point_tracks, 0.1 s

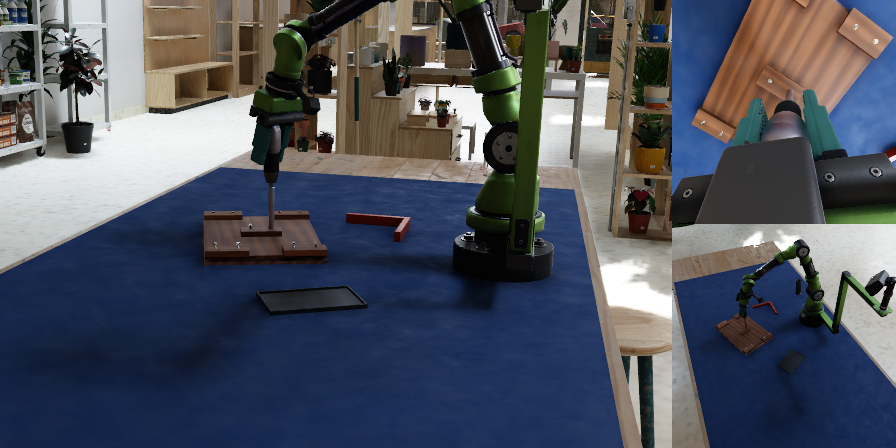R -127 -127 1685, -24 89 39, 63 -16 76, 37. Camera 434, 2 -97 -23
0: (280.8, 93.0, 1.639)
1: (255.6, 155.9, 1.663)
2: (276.9, 152.8, 1.707)

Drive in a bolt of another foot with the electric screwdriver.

0: (281.0, 96.4, 1.640)
1: (262.8, 158.1, 1.679)
2: (270.2, 157.0, 1.694)
